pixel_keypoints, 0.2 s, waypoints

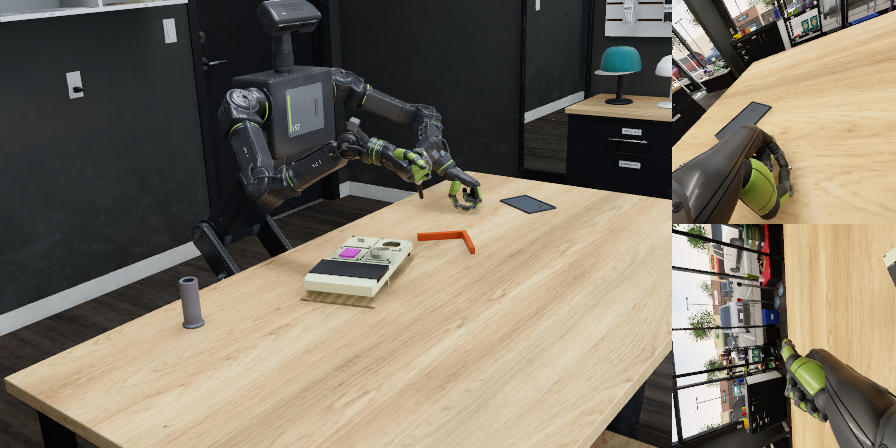R 237 -165 1783, 94 -28 -18, 15 84 -53, 0, tips 54 100 77, 22 32 65, 5 28 63, -11 27 62, -27 37 70. L 388 -37 2295, 5 100 7, -98 4 22, 0, tips 18 -38 106, 20 -51 108, 6 -44 68, -10 -41 60, -21 -41 55. Base. Camera 731, -6 -94 -32

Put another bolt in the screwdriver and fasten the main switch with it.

R552413500601385500602396500t500500500i500503497m500505495r500503496l500500498 L628414498626474498633474498t500497499i500503498m500500502r500500500l500500500 B501500500
